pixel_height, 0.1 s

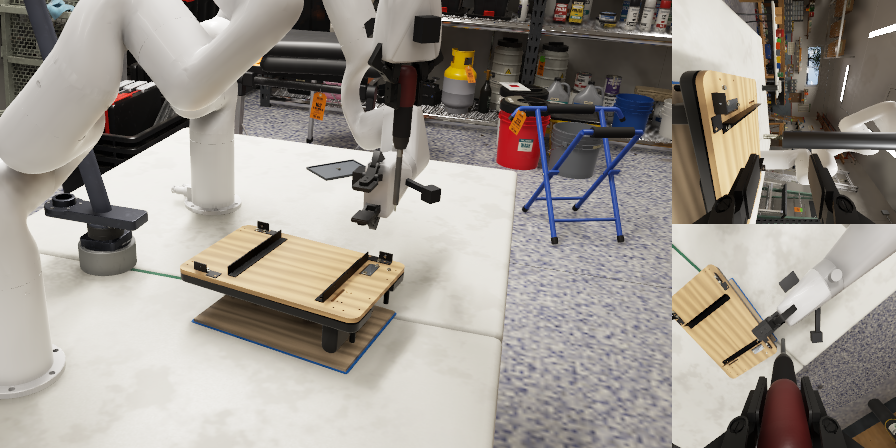R 120 247 1086, 1 100 0, 87 -1 50, 34. L 72 438 1090, -38 2 -92, -2 -100 -1, 50. Camera 610, 2 40 91, 100 -5 0

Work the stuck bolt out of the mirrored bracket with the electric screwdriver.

R403089364500500500466 L364200173
